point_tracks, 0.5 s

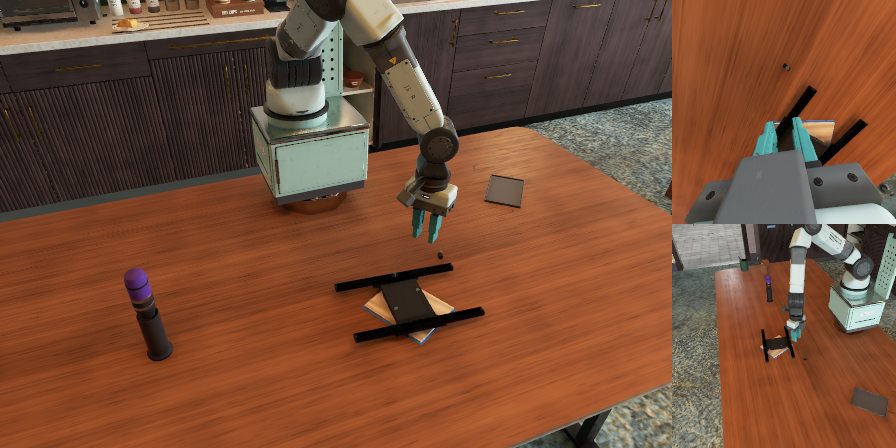R 192 19 1037, 1 80 59, 84 32 -44, 25. Camera 1505, -1 -80 -59
0: (430.4, 184.4, 0.966)
1: (414.5, 228.6, 1.047)
2: (433.9, 235.4, 1.027)

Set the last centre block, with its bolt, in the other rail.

0: (442.3, 183.8, 0.995)
1: (424.5, 228.8, 1.071)
2: (446.6, 231.5, 1.062)
